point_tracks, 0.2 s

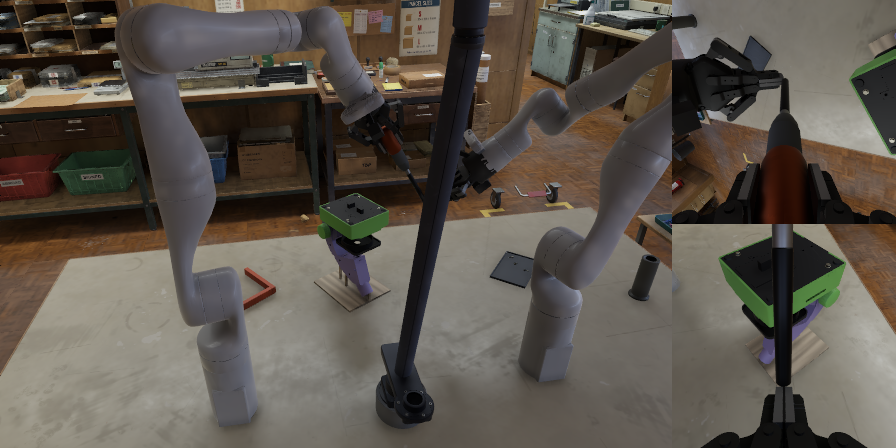R 243 -63 1177, -72 59 37, 4 -50 87, 0. L 119 -191 1101, 51 54 67, -85 44 29, 34. Camera 813, -3 -87 -50
0: (476.5, 165.8, 1.133)
1: (436.0, 199.0, 1.169)
2: (434.9, 195.2, 1.186)
10: (362.6, 101.0, 1.021)
11: (377.2, 144.4, 1.109)
12: (398.2, 132.7, 1.094)

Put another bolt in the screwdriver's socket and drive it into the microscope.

0: (476.2, 166.3, 1.133)
1: (436.1, 200.9, 1.162)
2: (434.1, 194.3, 1.193)
10: (362.4, 100.9, 1.022)
11: (384.1, 140.5, 1.104)
12: (391.9, 136.1, 1.098)
